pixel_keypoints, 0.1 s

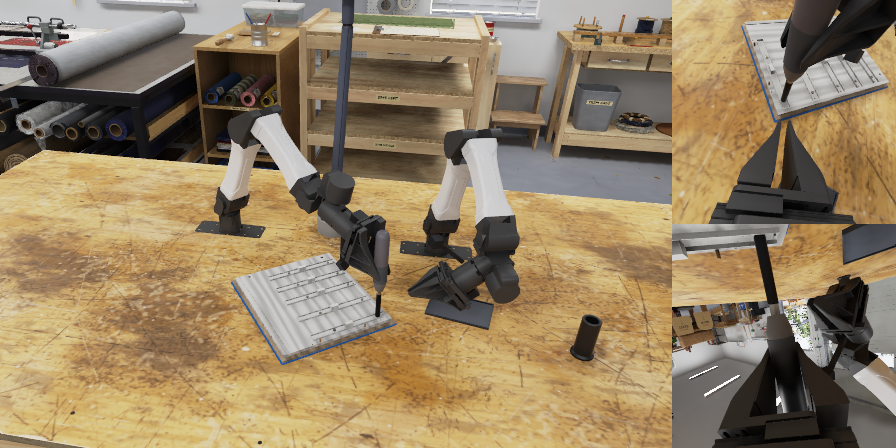R 97 107 1168, 66 59 -46, 72 -33 61, 31. L 171 148 1193, -78 55 31, -1 -49 87, 9. Camera 798, 2 -87 -49

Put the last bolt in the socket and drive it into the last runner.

R507522500537578502550566498 L621555500
